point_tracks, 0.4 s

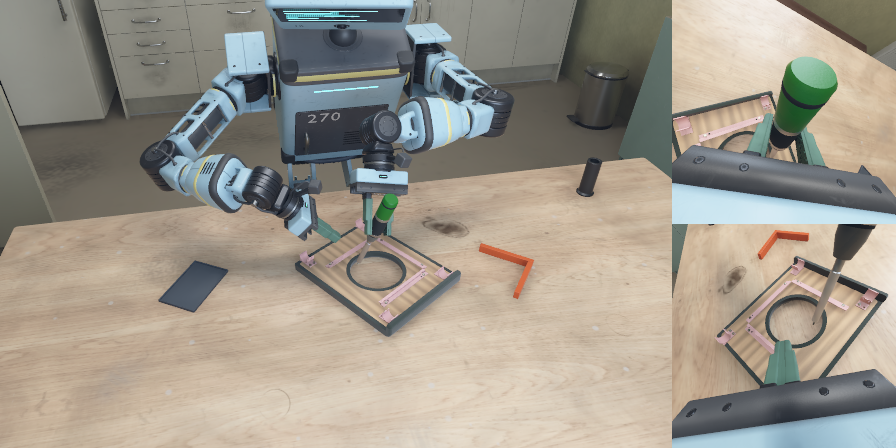R -4 28 1232, 73 50 47, 9 60 -80, 0. L 86 11 1103, -3 100 -6, -96 -4 -27, 31. Base. Camera 876, -1 -80 -60
0: (293.3, 208.0, 1.176)
1: (332.7, 232.4, 1.240)
2: (333.5, 237.7, 1.224)
10: (378.1, 170.7, 1.109)
11: (365.2, 228.1, 1.096)
12: (388.4, 229.0, 1.110)
base: (0.000, 0.000, 0.000)

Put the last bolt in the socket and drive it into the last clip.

0: (293.2, 208.2, 1.177)
1: (332.8, 232.4, 1.240)
2: (333.5, 237.7, 1.224)
10: (388.8, 193.3, 1.088)
11: (375.0, 249.2, 1.056)
12: (385.0, 250.7, 1.053)
